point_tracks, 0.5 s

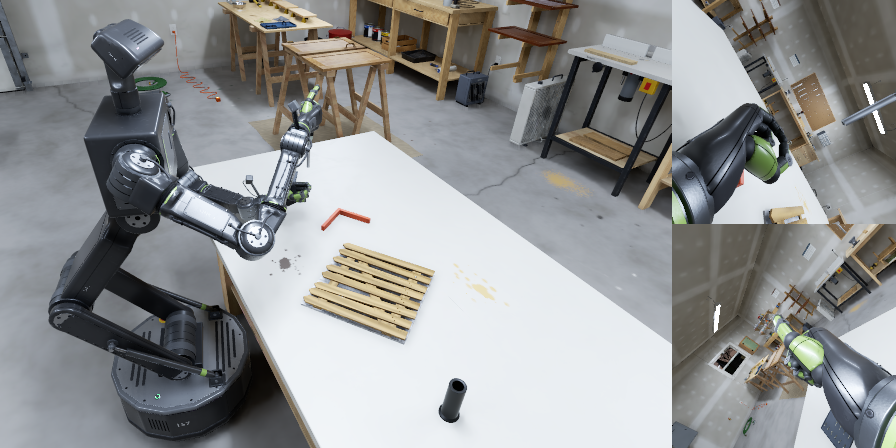R -114 -377 1372, -47 -59 66, 88 -32 34, 0, tips 69 93 79, 22 41 73, 5 35 66, -11 33 63, -28 42 72. L -86 -112 1503, 91 5 -41, -37 53 -76, 0, tips 18 -40 106, 19 -52 108, 6 -43 69, -10 -41 62, -21 -40 55. Base. Camera 942, 4 -81 -59
0: (315.2, 118.3, 1.294)
1: (295.2, 102.0, 1.369)
2: (301.1, 100.6, 1.376)
3: (0.069, 0.093, 0.079)
4: (0.022, 0.041, 0.073)
5: (0.005, 0.035, 0.066)
6: (-0.011, 0.033, 0.063)
7: (-0.028, 0.042, 0.072)
10: (279.2, 189.3, 1.552)
11: (308.4, 191.2, 1.495)
12: (310.9, 188.4, 1.510)
13: (0.018, -0.040, 0.106)
14: (0.019, -0.052, 0.108)
15: (0.006, -0.043, 0.069)
16: (-0.010, -0.041, 0.062)
17: (-0.021, -0.040, 0.055)
base: (0.000, 0.000, 0.000)

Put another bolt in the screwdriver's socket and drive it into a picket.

0: (314.4, 119.7, 1.296)
1: (295.9, 103.4, 1.374)
2: (301.9, 102.0, 1.380)
3: (0.065, 0.095, 0.079)
4: (0.022, 0.042, 0.068)
5: (0.005, 0.038, 0.061)
6: (-0.011, 0.034, 0.060)
7: (-0.028, 0.041, 0.071)
10: (279.2, 189.3, 1.551)
11: (308.5, 191.2, 1.495)
12: (310.9, 188.4, 1.510)
13: (0.018, -0.041, 0.105)
14: (0.019, -0.050, 0.107)
15: (0.006, -0.044, 0.069)
16: (-0.010, -0.041, 0.061)
